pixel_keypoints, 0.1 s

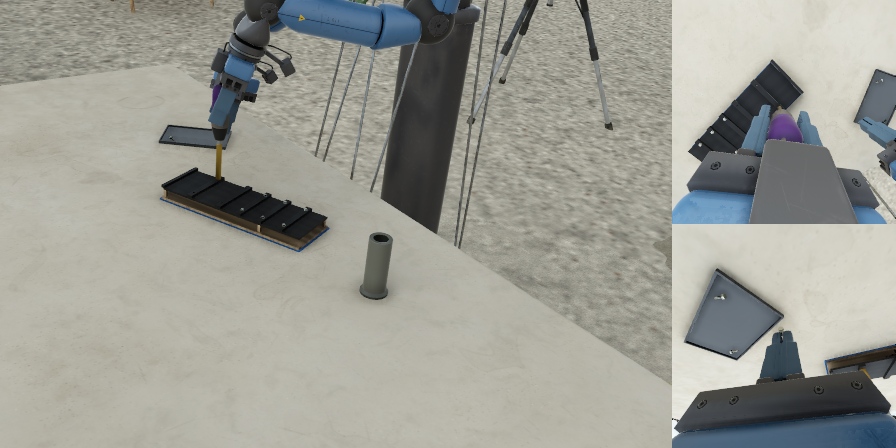R -246 -210 1751, -30 92 23, 76 38 -52, 2. L -223 -209 1518, -43 81 40, -9 -48 87, 37. Base. Camera 735, 9 -87 -48

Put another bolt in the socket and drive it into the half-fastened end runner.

R405279493385354498388357498 L406253501382331499381344505 B500500500
